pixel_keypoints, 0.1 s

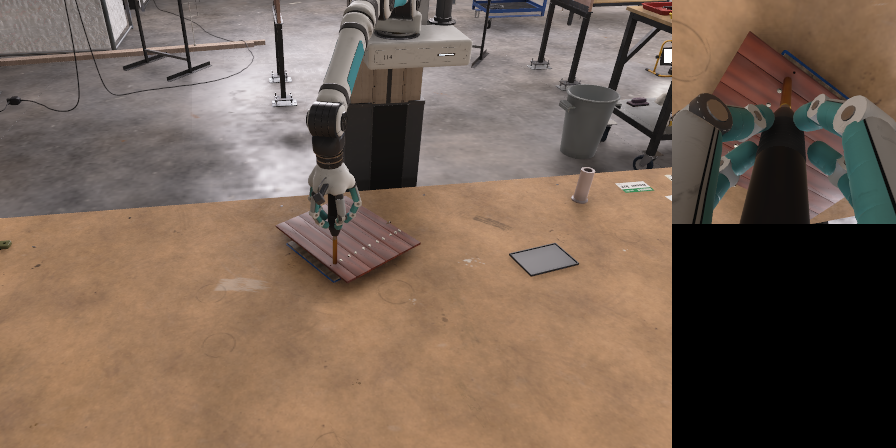R -5 -14 1253, 6 81 59, -36 -53 76, 36, tips 0 -25 147, 24 -8 147, 16 22 146, -15 21 146, -26 -8 146. Base. Camera 864, 0 -83 -56

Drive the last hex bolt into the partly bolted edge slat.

R494428502500500505494485499t500503498i496501498m498497499r502497498l504501498 B500500500
